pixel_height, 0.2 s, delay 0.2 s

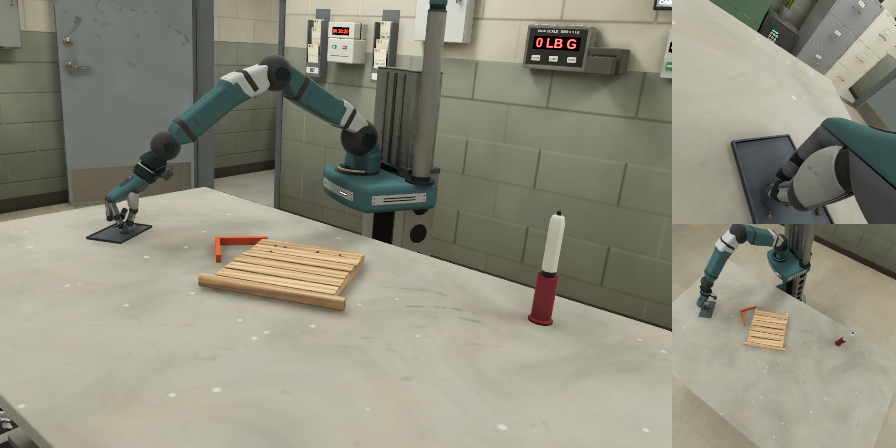R -514 483 1438, 4 100 -8, -92 1 -40, 0, tips 15 41 125, 17 51 125, 6 44 74. Base. Camera 501, 2 29 96, 100 -6 0

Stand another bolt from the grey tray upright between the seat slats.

R121228017500500500500t501510497i502493497m500500495 B500500500
